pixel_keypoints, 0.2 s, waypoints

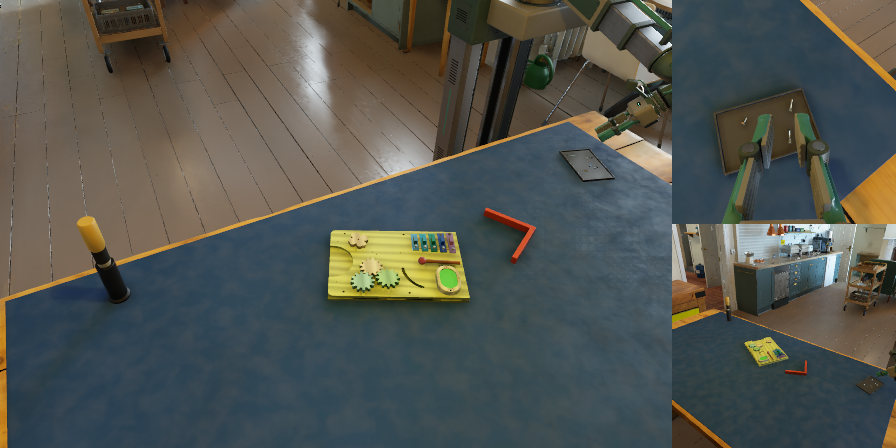R 762 -260 1430, -71 45 54, 14 -67 73, 21. Base. Camera 872, 0 -74 -67

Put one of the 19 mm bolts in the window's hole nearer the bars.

R808339512765375508761363508 B500500500
